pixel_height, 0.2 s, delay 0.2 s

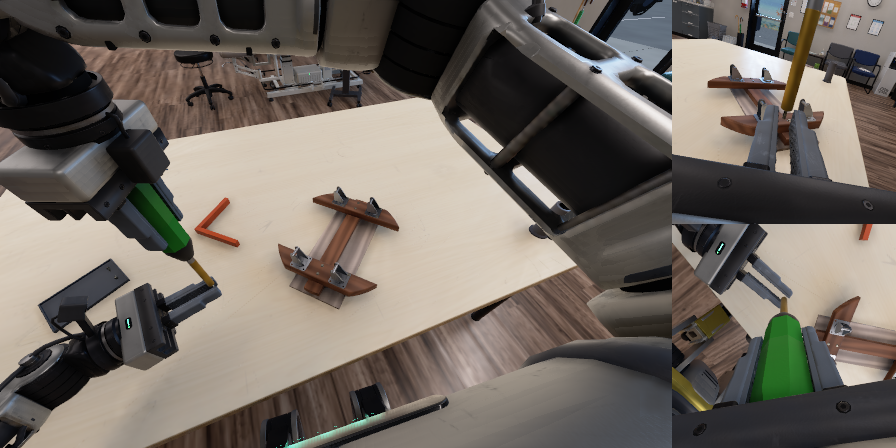R -204 217 178, -1 100 0, 0 0 100, 33. L -211 378 174, 81 0 59, 59 0 -81, 12. Base. Head -15 50. Camera 522, 0 77 64, 100 0 0

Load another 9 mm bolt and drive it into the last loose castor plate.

R195223299500500500490 L193293141500503506497 B500500500
